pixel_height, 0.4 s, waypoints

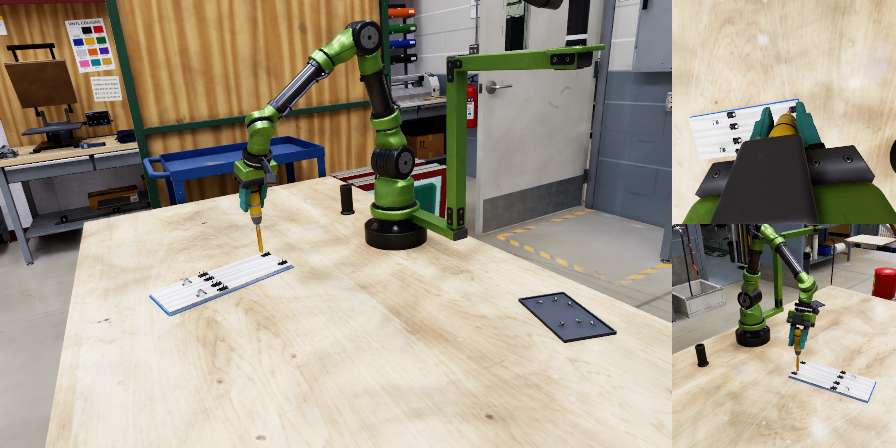R -239 320 1111, -27 91 32, 77 1 64, 33. Camera 473, -3 33 94, 100 8 0

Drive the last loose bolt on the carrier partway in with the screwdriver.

R257201152500500500467
